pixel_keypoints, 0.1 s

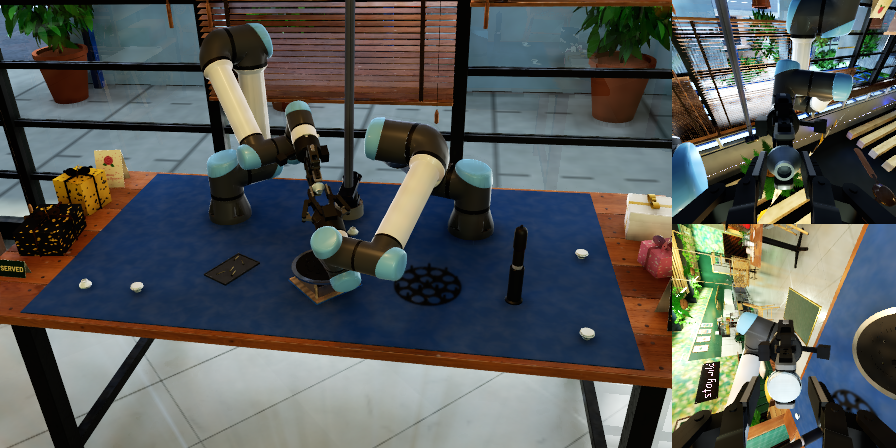R -53 -114 1804, 22 79 -57, -7 60 80, 52. L -44 -82 1783, -25 -79 56, -97 17 -19, 36. Camera 1867, -4 -87 -49

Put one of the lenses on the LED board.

R471390500480431507479444493 L494506500476455501490452499
